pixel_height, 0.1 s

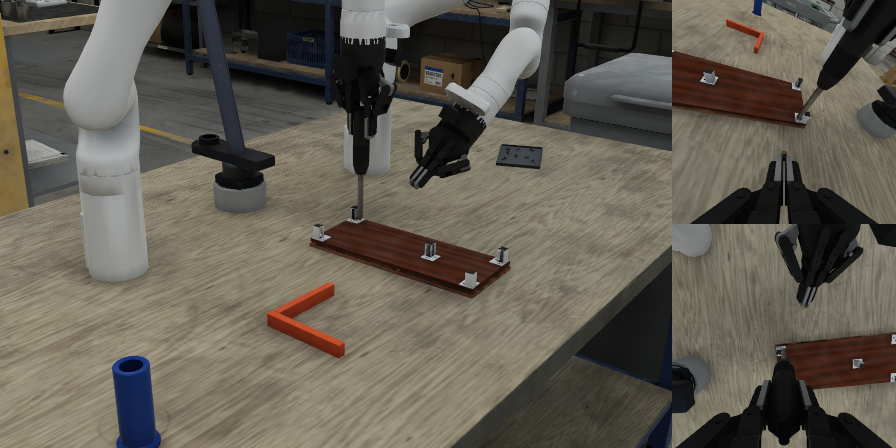R 47 373 1358, 1 100 1, 73 0 -68, 28. L 161 491 1419, -62 64 -44, -74 -32 59, 2. Camera 571, 0 38 92, 100 -1 0

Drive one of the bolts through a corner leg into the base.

R361121198500500500472 L405186074477513498498
